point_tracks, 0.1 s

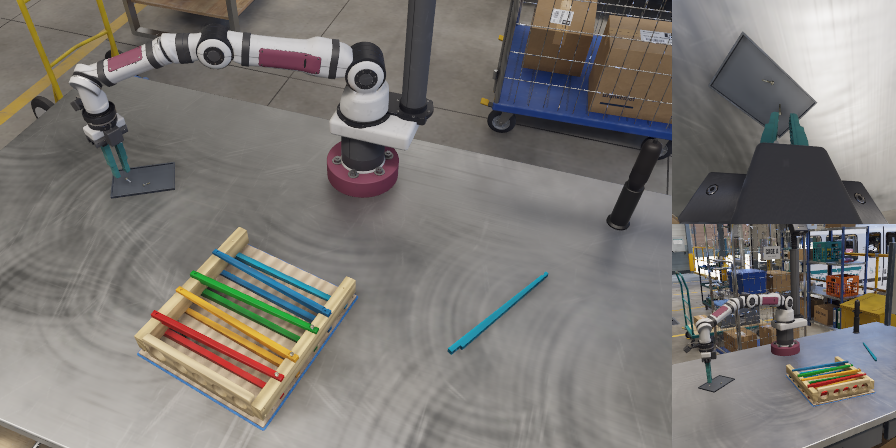R -505 -127 1420, 2 69 73, -68 54 -49, 15. Camera 1741, -2 -68 -73
0: (104.5, 127.6, 1.332)
1: (126.1, 164.9, 1.428)
2: (113.3, 172.4, 1.411)

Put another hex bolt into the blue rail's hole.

0: (106.0, 129.0, 1.345)
1: (126.8, 165.5, 1.442)
2: (114.4, 173.1, 1.424)
